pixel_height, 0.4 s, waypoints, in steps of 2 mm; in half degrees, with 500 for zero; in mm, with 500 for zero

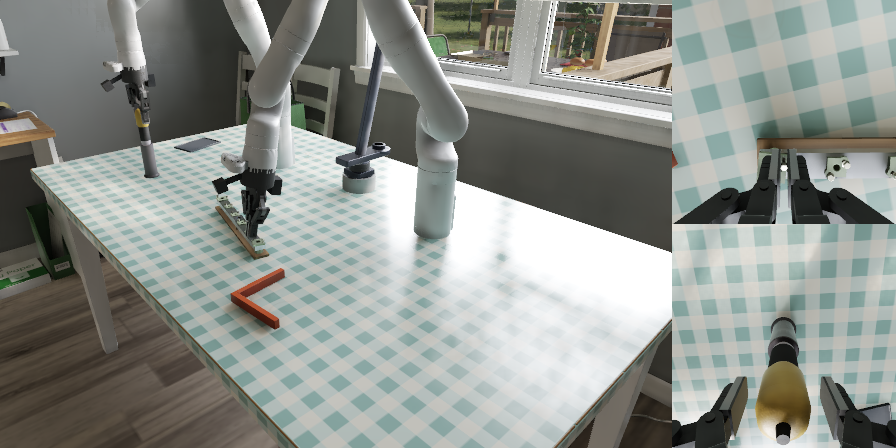R -597 383 1537, 0 100 0, -62 0 79, 59. L -193 512 1025, -17 98 -9, -46 0 89, 5. Camera 1339, 0 44 90, 100 1 0

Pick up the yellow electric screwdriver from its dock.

R140114478500500500500 L248227414509500484495
